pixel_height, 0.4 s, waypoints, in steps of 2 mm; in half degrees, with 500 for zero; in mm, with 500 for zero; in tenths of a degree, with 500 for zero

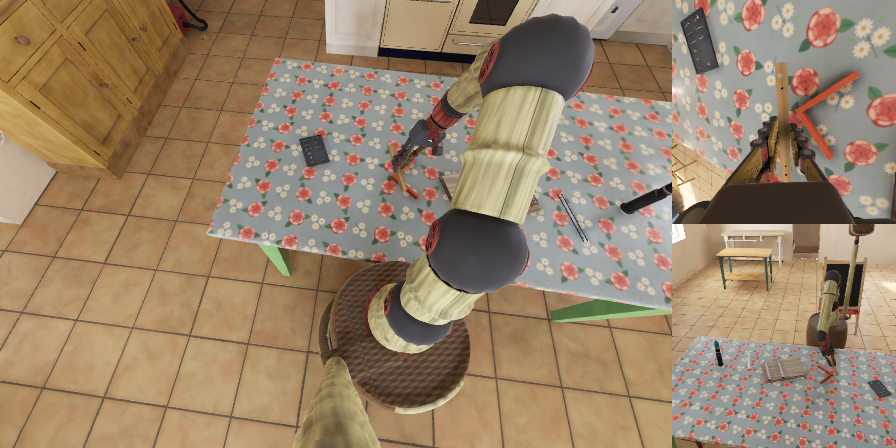R 228 762 571, -36 93 -5, 92 37 13, 16. Base. Camera 1632, 0 91 40, 100 0 0

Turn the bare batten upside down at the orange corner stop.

R409163428496512551484 B500500500
